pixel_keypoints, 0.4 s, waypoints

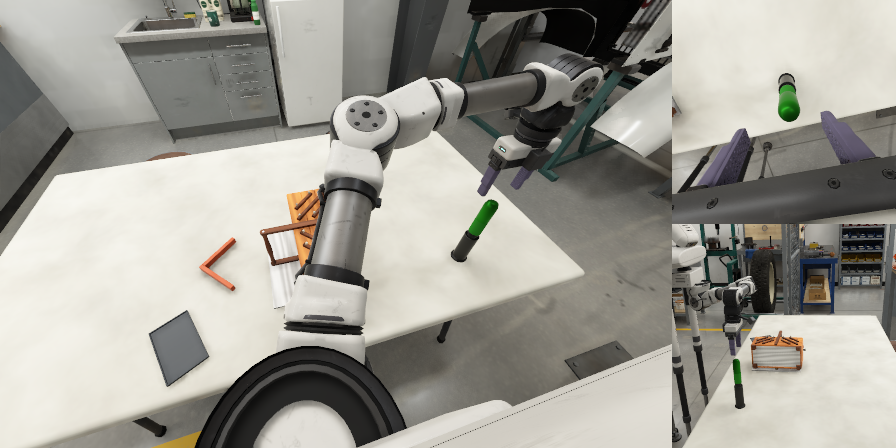R 377 -86 584, 0 66 75, 97 -20 17, 80. Base. Head -16 49. Camera 669, 0 -65 -76

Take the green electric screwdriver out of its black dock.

R693378514645452513681441511 B500500500 E500500
